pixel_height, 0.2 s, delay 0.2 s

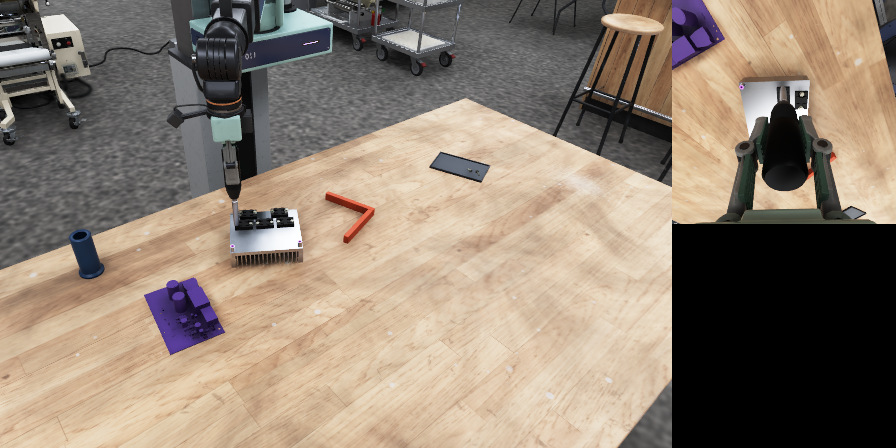R -185 542 867, 1 100 1, -17 0 99, 33. Base. Camera 723, 3 61 79, 100 -4 0

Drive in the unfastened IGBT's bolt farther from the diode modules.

R231161199500500500481
